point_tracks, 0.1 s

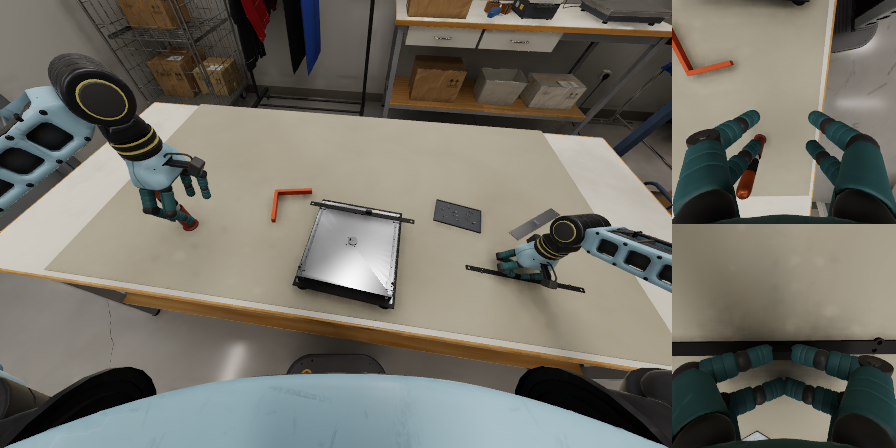R 507 138 649, 0 57 82, -97 -18 13, 12, tips 19 -15 108, 19 13 108, -19 5 107, -19 -5 107. L -303 -40 461, -1 57 82, -18 81 -56, 50, tips 19 33 131, 19 -33 131, -19 -33 131, -19 33 131. Base. Head 0 55. Camera 607, 0 -57 -82
0: (541.5, 251.5, 0.550)
1: (516.0, 271.9, 0.647)
2: (504.2, 269.6, 0.651)
3: (0.019, -0.015, 0.108)
4: (0.019, 0.013, 0.108)
5: (-0.019, 0.005, 0.107)
6: (-0.019, -0.005, 0.107)
10: (148.3, 155.7, 0.363)
11: (178.2, 216.8, 0.442)
12: (196.7, 191.0, 0.481)
13: (0.019, 0.033, 0.131)
14: (0.019, -0.033, 0.131)
15: (-0.019, -0.033, 0.131)
16: (-0.019, 0.033, 0.131)
base: (0.000, 0.000, 0.000)
head: (-0.001, 0.961)

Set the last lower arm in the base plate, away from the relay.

0: (541.8, 250.9, 0.550)
1: (514.1, 271.1, 0.647)
2: (506.7, 269.6, 0.650)
3: (0.019, -0.007, 0.103)
4: (0.019, 0.000, 0.099)
5: (-0.019, -0.005, 0.098)
6: (-0.019, 0.005, 0.098)
10: (148.2, 155.8, 0.363)
11: (178.1, 216.9, 0.442)
12: (196.7, 191.0, 0.481)
13: (0.018, 0.033, 0.131)
15: (-0.019, -0.034, 0.131)
